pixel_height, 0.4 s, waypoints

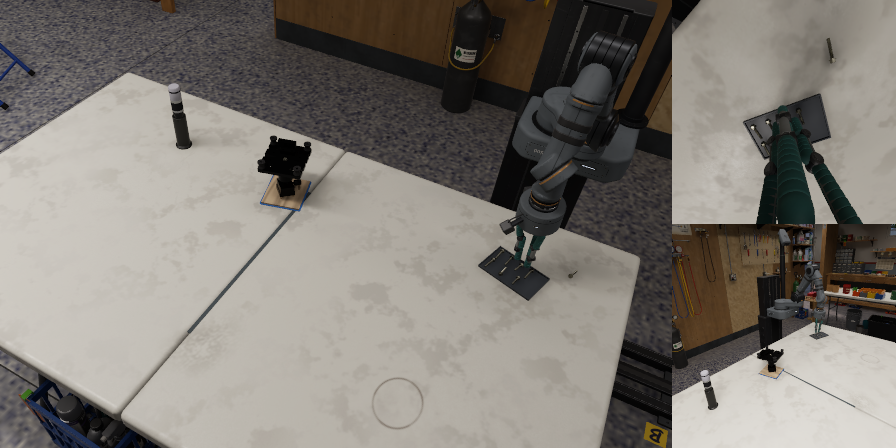R 511 1062 962, 8 99 7, 92 -5 -40, 19. Base. Camera 1098, 3 71 71, 100 -4 0

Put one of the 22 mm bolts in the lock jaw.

R523260019500500500500 B500500500
